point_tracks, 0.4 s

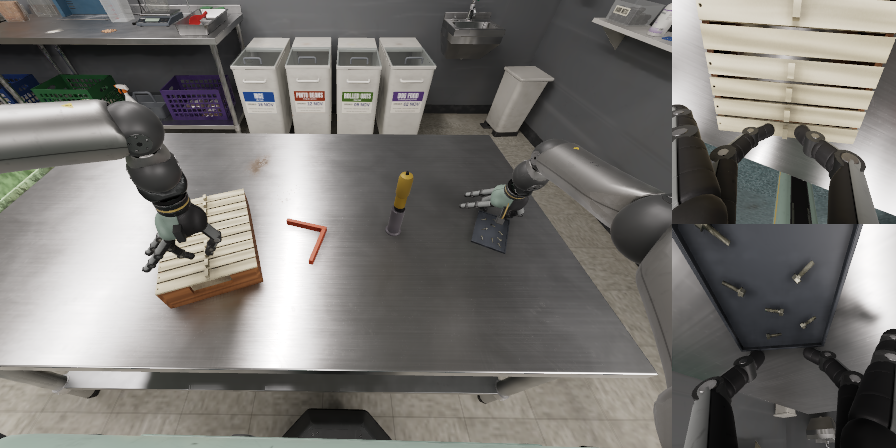R 523 -41 863, 19 34 92, -88 -35 31, 44, tips 0 -32 145, 23 103 129, 0 30 147, -23 100 131. L -320 66 615, -7 68 73, 94 -20 27, 22, tips 0 21 145, 23 -101 131, 0 -19 146, -23 -101 131. Base. Camera 639, 0 -66 -75
0: (510.2, 194.5, 0.752)
1: (505.2, 213.9, 0.853)
2: (484.2, 207.2, 0.873)
3: (0.000, -0.032, 0.145)
4: (0.023, 0.103, 0.129)
5: (0.000, 0.030, 0.147)
6: (-0.023, 0.100, 0.131)
10: (178.9, 215.3, 0.527)
11: (207.4, 249.1, 0.621)
12: (187.8, 253.2, 0.609)
13: (0.000, 0.021, 0.145)
14: (0.023, -0.101, 0.131)
15: (0.000, -0.019, 0.146)
16: (-0.023, -0.101, 0.131)
base: (0.000, 0.000, 0.000)

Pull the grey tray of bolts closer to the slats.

0: (509.7, 198.6, 0.737)
1: (504.3, 222.0, 0.833)
2: (481.8, 214.8, 0.853)
3: (0.000, -0.033, 0.145)
4: (0.023, 0.102, 0.130)
5: (0.000, 0.031, 0.147)
6: (-0.023, 0.103, 0.129)
10: (179.1, 215.2, 0.527)
11: (207.6, 249.0, 0.621)
12: (187.9, 253.2, 0.609)
14: (0.023, -0.104, 0.129)
15: (0.000, -0.018, 0.146)
16: (-0.023, -0.103, 0.129)
